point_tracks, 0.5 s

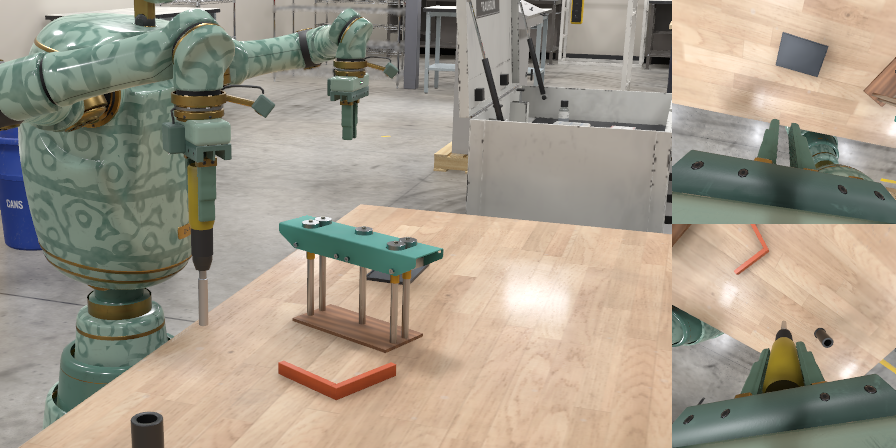R -176 -21 1284, -2 96 27, 44 25 -86, 34. L 28 -189 2049, -1 97 26, -34 24 -91, 15. Base. Camera 635, 1 -97 -26
0: (198.1, 115.7, 1.251)
1: (193.5, 201.9, 1.307)
2: (206.9, 211.7, 1.260)
10: (349.2, 74.5, 2.017)
11: (345.7, 133.6, 2.033)
12: (351.2, 130.9, 2.064)
base: (0.000, 0.000, 0.000)

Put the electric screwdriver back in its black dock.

0: (155.9, 142.5, 1.148)
1: (154.5, 236.3, 1.199)
2: (164.7, 245.7, 1.161)
10: (349.2, 74.5, 2.018)
11: (345.6, 133.6, 2.033)
12: (351.2, 131.0, 2.065)
